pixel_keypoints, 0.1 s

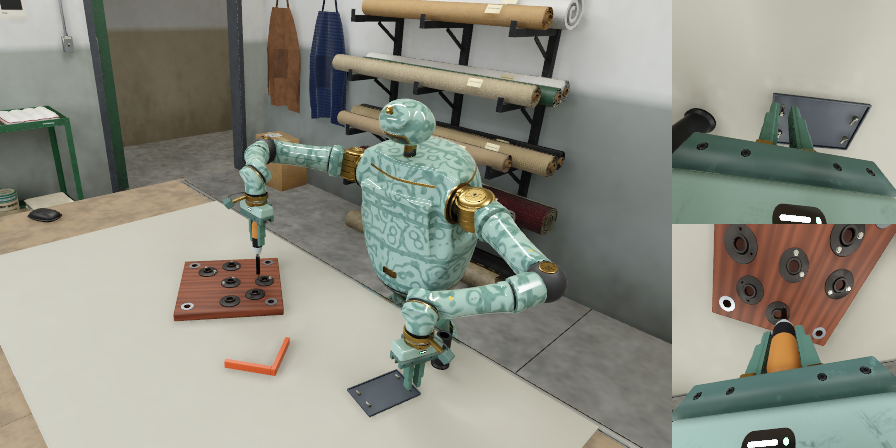R -240 47 1544, -4 91 41, -66 -33 67, 31. L 180 373 1194, -4 91 42, -91 14 -39, 15. Base. Camera 863, 4 -91 -42

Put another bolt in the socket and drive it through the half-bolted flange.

R420469501423525508419521495 L580672500569737500581731500
